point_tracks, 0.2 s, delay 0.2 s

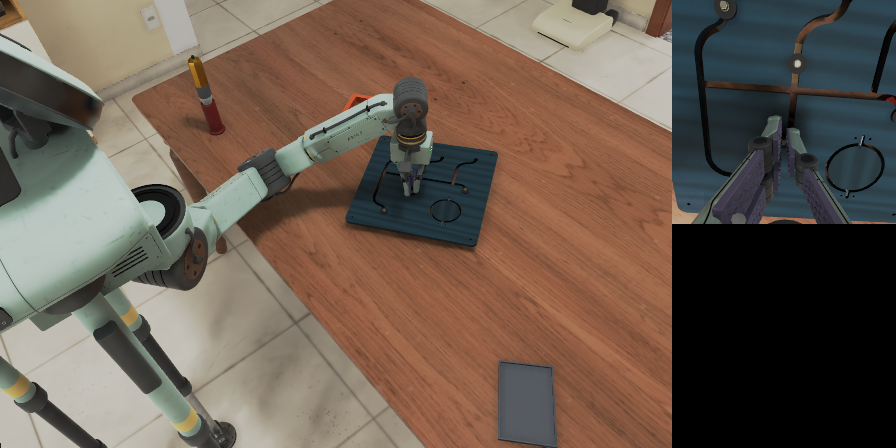R 177 -90 1329, 12 64 76, 96 13 -25, 4. Base. Camera 1014, -11 -64 -76
0: (410.6, 145.6, 1.238)
1: (406.3, 183.4, 1.332)
2: (416.6, 184.5, 1.326)
base: (0.000, 0.000, 0.000)

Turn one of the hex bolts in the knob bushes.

0: (411.5, 152.4, 1.253)
1: (407.4, 190.1, 1.345)
2: (416.0, 190.4, 1.342)
